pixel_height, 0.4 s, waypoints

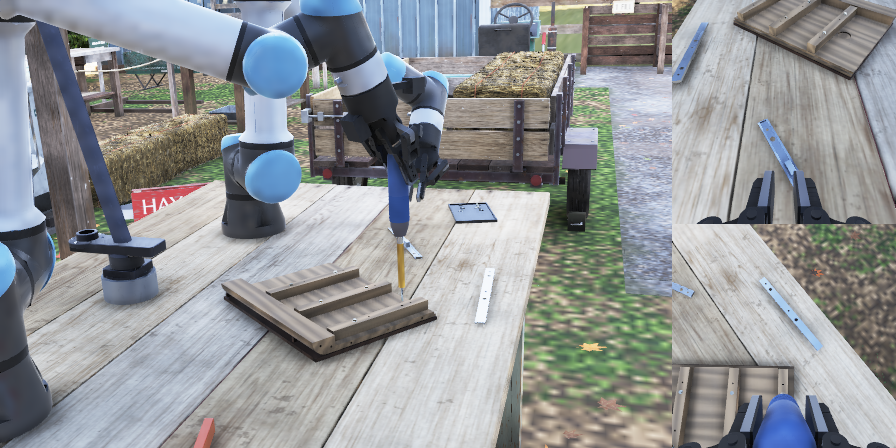R 86 261 1122, 35 91 23, 58 -1 -82, 32. L 151 412 1553, -22 71 -67, -95 0 32, 14. Camera 524, -1 30 96, 100 5 0

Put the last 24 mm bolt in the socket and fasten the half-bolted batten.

R398171255500500500491 L414189111
